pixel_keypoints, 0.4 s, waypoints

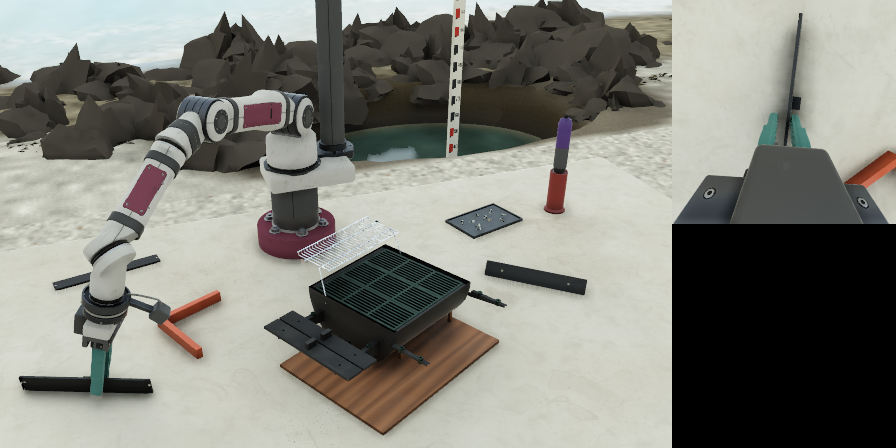R -374 249 1135, -21 86 47, 4 -47 88, 18. Camera 773, -3 -88 -47

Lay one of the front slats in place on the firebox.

R268651496260752496268728496
